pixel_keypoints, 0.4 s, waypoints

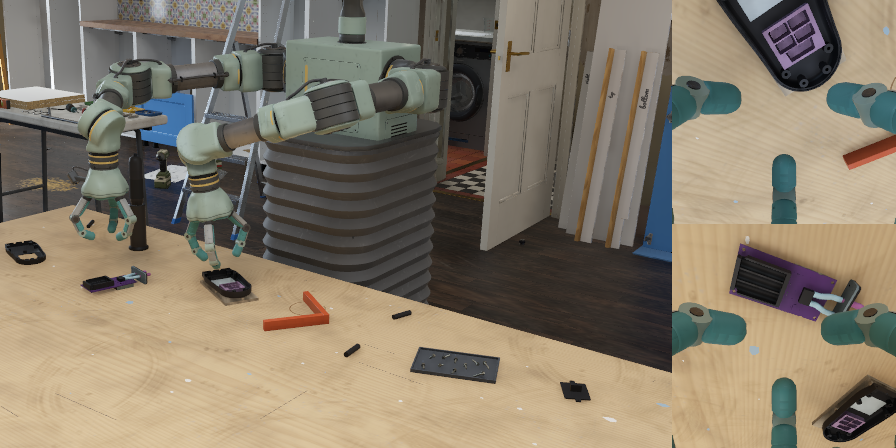R -479 26 1849, -2 96 29, 86 -13 49, 51, tips 0 -34 135, 29 17 135, -29 17 135. L -239 71 1802, 14 94 30, 86 -26 43, 60, tips 0 38 140, 33 -19 139, -33 -19 140. Base. Camera 689, 3 -96 -29

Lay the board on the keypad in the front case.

R254470497239558493273547501t500500500i500500500m500500500 L372467500402541501364559499t500500500i500500500m500500500 B500500500
